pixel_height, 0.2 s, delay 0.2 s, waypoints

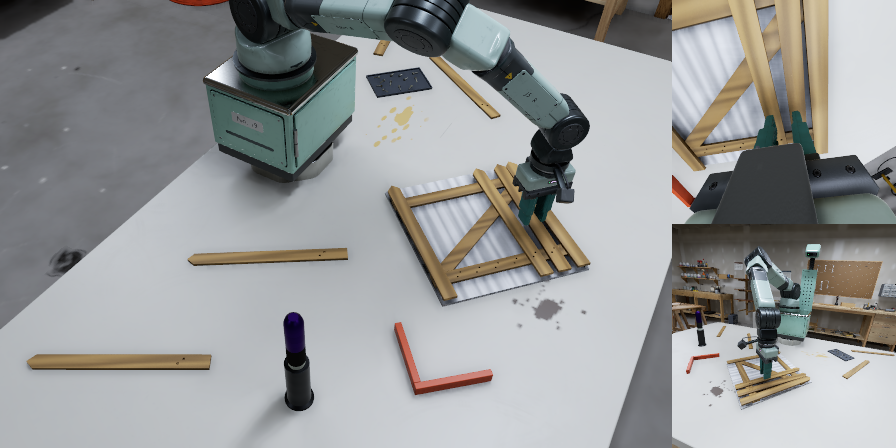R 384 896 887, 0 100 0, 96 0 29, 24. Camera 958, 0 72 69, 100 0 0

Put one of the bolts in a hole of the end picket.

R531178070500500500496
